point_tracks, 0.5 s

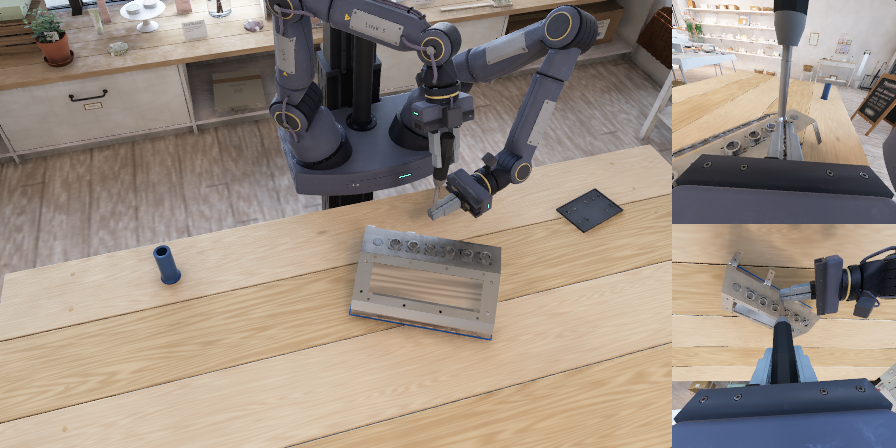R 219 -131 1125, 14 88 46, 92 -28 25, 28. L 222 -25 1269, -85 49 -20, -51 -64 57, 2. Base. Camera 1092, -1 -67 -75
0: (441.1, 98.8, 1.070)
1: (433.9, 160.5, 1.119)
2: (454.8, 154.4, 1.131)
10: (475.8, 186.6, 1.293)
11: (430.4, 209.1, 1.275)
12: (436.3, 215.2, 1.262)
base: (0.000, 0.000, 0.000)

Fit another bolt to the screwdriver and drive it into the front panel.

0: (439.2, 100.4, 1.077)
1: (438.2, 159.8, 1.130)
2: (446.9, 157.3, 1.135)
10: (475.7, 186.6, 1.292)
11: (430.6, 209.3, 1.274)
12: (436.1, 215.0, 1.263)
